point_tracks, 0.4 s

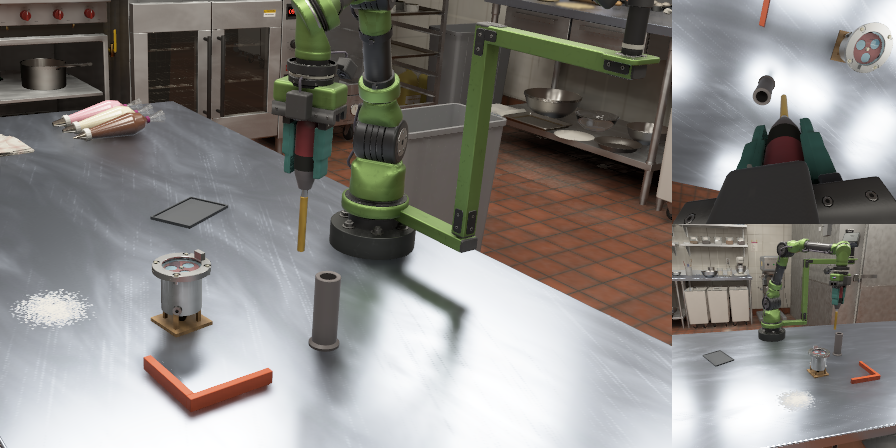R -44 -84 1254, -7 93 36, -91 -21 35, 36. Camera 657, 6 -93 -36
0: (309.9, 82.7, 1.211)
1: (322.3, 168.5, 1.244)
2: (287.5, 161.4, 1.264)

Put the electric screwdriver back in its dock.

0: (337.7, 107.8, 1.209)
1: (346.5, 192.1, 1.246)
2: (316.9, 186.6, 1.259)
